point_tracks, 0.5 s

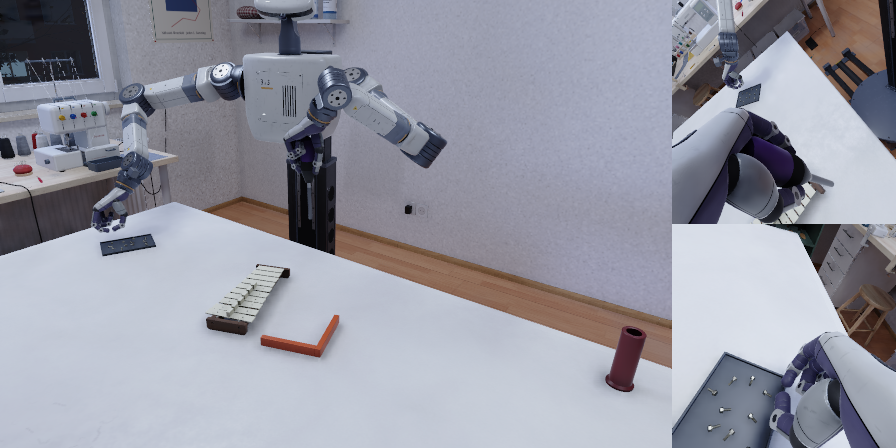R -681 28 1458, 13 99 9, -90 16 -41, 0, tips 17 36 106, 18 58 108, 6 44 74, -10 40 66, -21 39 60. L -72 -141 1204, 3 94 35, 81 18 -56, 28, tips 16 -22 124, 24 -66 125, 7 -64 125, -10 -43 56, -22 -41 51. Base. Camera 617, 1 -93 -38
0: (103.6, 193.0, 1.447)
1: (114.2, 231.7, 1.462)
2: (107.0, 232.8, 1.453)
3: (0.017, 0.036, 0.106)
4: (0.018, 0.058, 0.108)
5: (0.006, 0.044, 0.074)
6: (-0.010, 0.040, 0.066)
7: (-0.021, 0.039, 0.060)
10: (303.4, 118.4, 1.161)
11: (313.6, 168.0, 1.190)
12: (298.8, 165.8, 1.217)
13: (0.016, -0.022, 0.124)
14: (0.024, -0.066, 0.125)
15: (0.007, -0.064, 0.125)
16: (-0.010, -0.043, 0.056)
17: (-0.022, -0.041, 0.051)
base: (0.000, 0.000, 0.000)

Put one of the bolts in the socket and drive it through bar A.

0: (103.8, 197.2, 1.454)
1: (113.7, 235.8, 1.469)
2: (106.5, 236.8, 1.461)
10: (303.4, 117.9, 1.161)
11: (311.2, 167.1, 1.194)
12: (301.1, 165.6, 1.213)
13: (0.018, -0.054, 0.113)
14: (0.021, -0.049, 0.120)
15: (0.005, -0.047, 0.117)
17: (-0.021, -0.041, 0.051)
